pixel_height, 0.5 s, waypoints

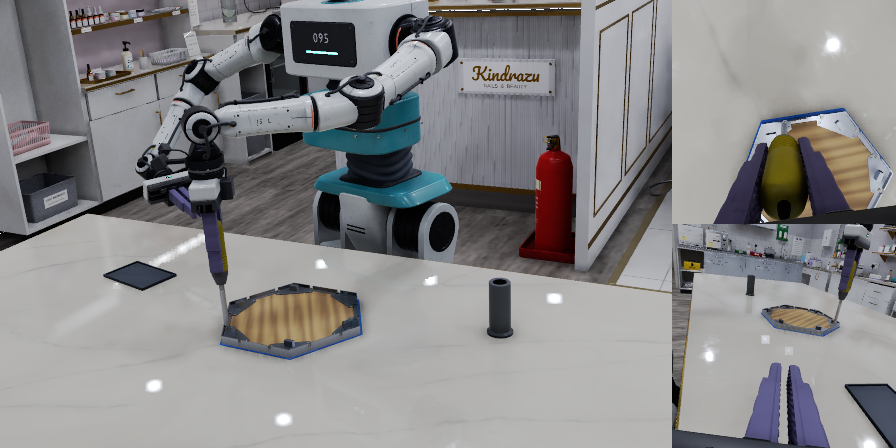R -385 628 1921, 57 23 -79, -81 0 -58, 8. L -261 571 1438, 0 100 -1, 0 1 100, 34. Base. Camera 721, -2 34 94, 100 7 0

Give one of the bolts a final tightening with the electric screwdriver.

R195211093500500500501 L216256159500500500490 B500500500
